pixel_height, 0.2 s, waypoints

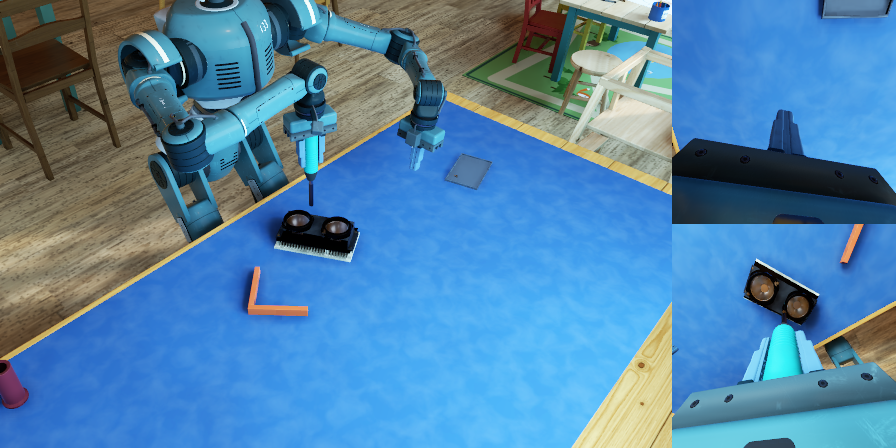R -46 828 1197, 0 100 -1, -90 0 -43, 34. L 221 946 1347, -7 100 -2, 75 4 -66, 0. Base. Camera 1056, 1 65 76, 100 -2 0

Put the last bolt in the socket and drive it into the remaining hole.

R310158229500500500466 L420162105499529497500 B500500500
